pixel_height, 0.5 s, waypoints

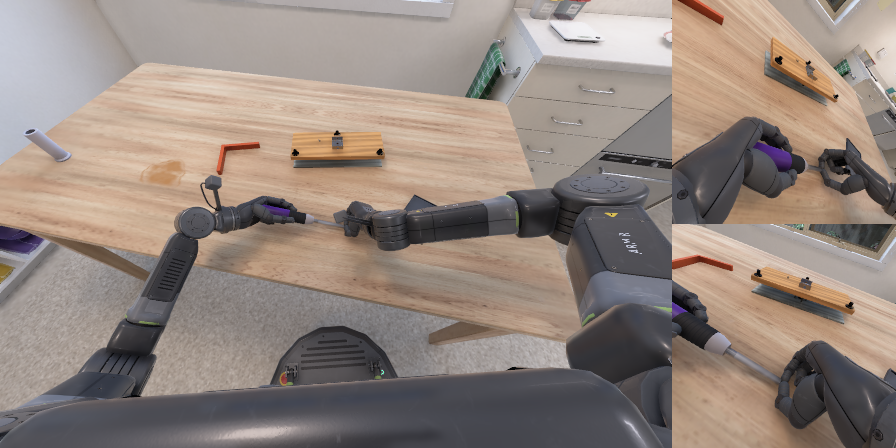R 31 562 342, -37 93 3, 3 -2 100, 0, tips 17 39 106, 19 51 108, 7 44 66, -10 42 58, -22 41 53. L -120 506 347, 94 32 -10, 3 -38 -92, 23, tips 15 -26 124, 24 -63 125, 6 -64 125, -10 -43 56, -22 -42 51. Base. Head -3 53. Camera 558, 0 85 53, 100 -1 0

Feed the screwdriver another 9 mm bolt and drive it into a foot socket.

R345226000t501504497i500497499m500500500r500500500l500500500 L290214051524507499485t502476492i498511497m500509497r500500500l500500500 B500500500
